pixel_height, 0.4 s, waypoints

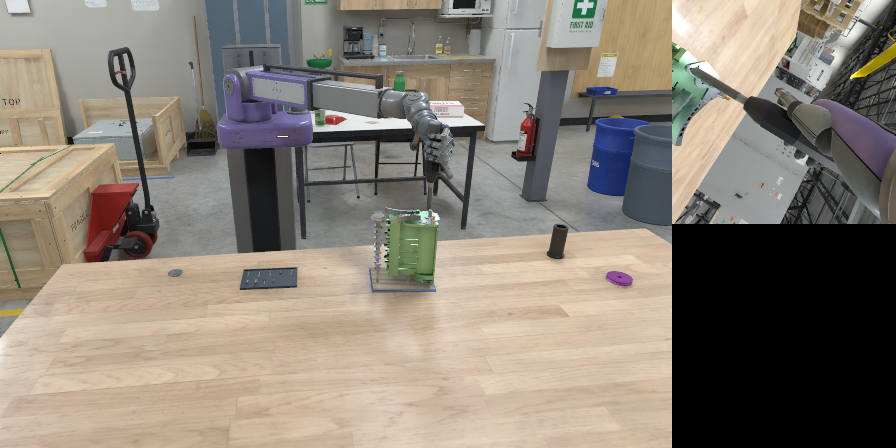R 206 329 1060, -52 30 -80, 85 9 -52, 0, tips 66 96 79, 21 44 89, 5 35 83, -11 32 77, -27 39 73. Base. Camera 659, -1 42 91, 100 1 0

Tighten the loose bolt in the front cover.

R425161330501500500500t499499501i500498495m500499494r500500496l500500499 B500500500
